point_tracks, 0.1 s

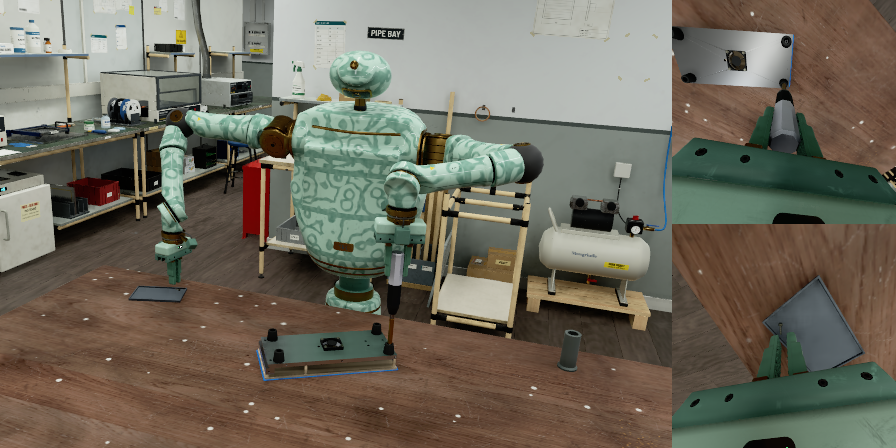R -483 165 1850, -5 96 29, -43 24 -87, 10. L 139 107 1424, -5 95 29, 100 3 8, 29. Base. Camera 1515, 5 -96 -29
0: (172.6, 240.2, 1.815)
1: (177.0, 276.6, 1.863)
2: (170.4, 279.8, 1.837)
10: (399.6, 219.6, 1.389)
11: (405.7, 269.6, 1.426)
12: (384.6, 269.0, 1.422)
base: (0.000, 0.000, 0.000)

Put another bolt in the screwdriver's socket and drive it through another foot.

0: (172.5, 240.2, 1.816)
1: (176.9, 276.6, 1.863)
2: (170.3, 279.8, 1.837)
10: (399.4, 221.1, 1.389)
11: (403.3, 271.1, 1.425)
12: (386.5, 270.7, 1.422)
